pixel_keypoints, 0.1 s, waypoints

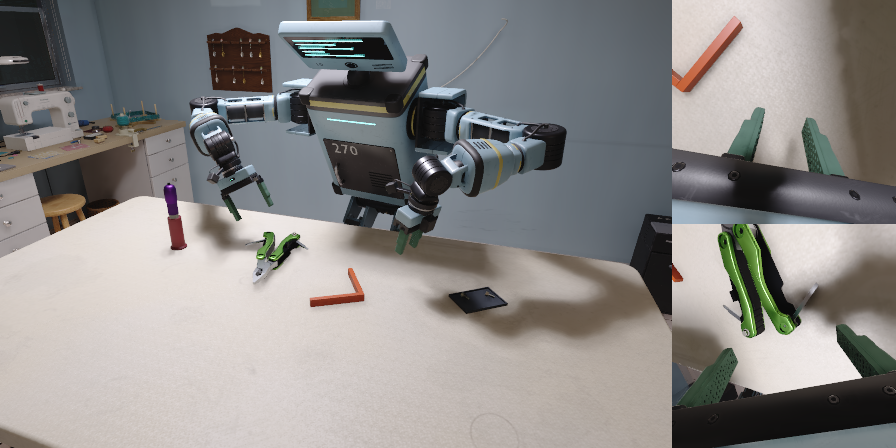R -247 -43 1311, 43 88 19, -86 34 37, 110. L 179 54 1106, -17 78 61, 76 -29 58, 43. Base. Camera 601, 0 -91 -40

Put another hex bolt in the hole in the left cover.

R398423500435464499399489501 L608476478607536466592548464 B500500500
